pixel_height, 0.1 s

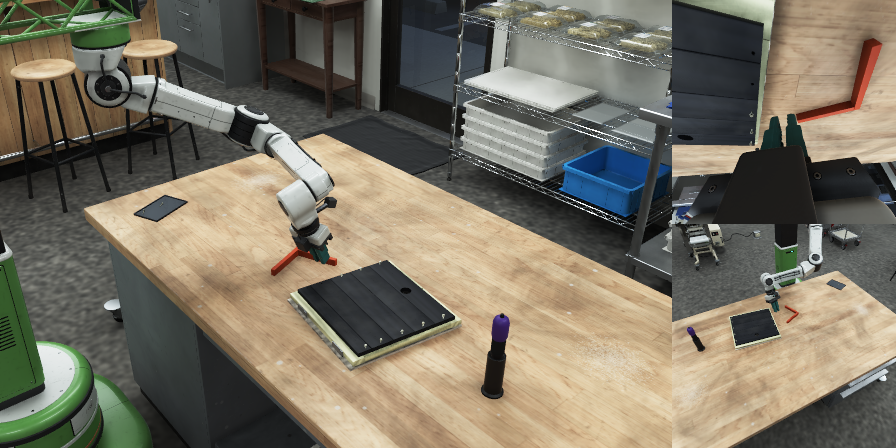R -45 994 1589, 26 91 33, -80 1 61, 11. Base. Camera 1077, 0 49 87, 100 1 0

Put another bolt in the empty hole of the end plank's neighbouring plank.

R305248085493496505500 B500500500
